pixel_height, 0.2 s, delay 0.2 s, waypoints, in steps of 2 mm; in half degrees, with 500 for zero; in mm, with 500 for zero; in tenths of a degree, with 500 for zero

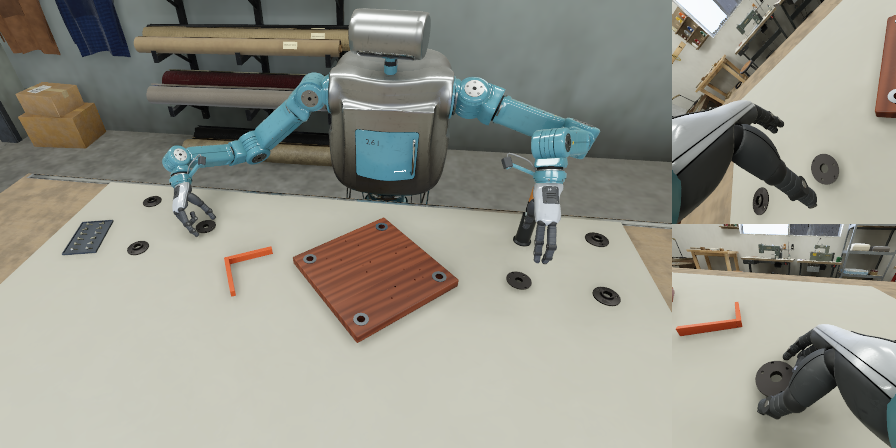R -427 773 969, 58 78 -22, -35 0 -94, 47, tips 15 4 125, 15 89 126, 6 44 74. L 437 648 719, 0 100 0, 9 0 100, 96, tips 15 12 123, 21 -106 124, 4 -106 125. Base. Camera 1550, -2 63 78, 100 3 0

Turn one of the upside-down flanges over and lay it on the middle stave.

R203224386500500500488t500509500i500490500m500500500 L532240451500500499500 B500500500
